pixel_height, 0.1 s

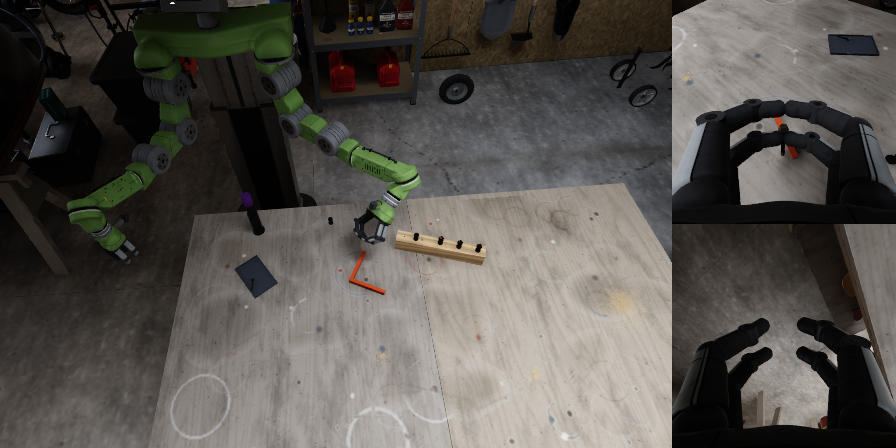R -798 1147 729, -1 100 0, 88 1 -47, 28, tips 18 -22 147, 18 22 147, -18 22 147, -18 -22 147. L 12 1142 755, -60 58 -55, -65 4 76, 0, tips 18 7 130, 18 -6 129, -18 -8 130, -18 7 130. Base. Camera 1286, -5 81 58, 100 7 0

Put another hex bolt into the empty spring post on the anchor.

R125255137500500500500t500500500i500500500m500500500r500500500 L376234151491468510500t500500499i500503498m500505497r500495497 B500500500
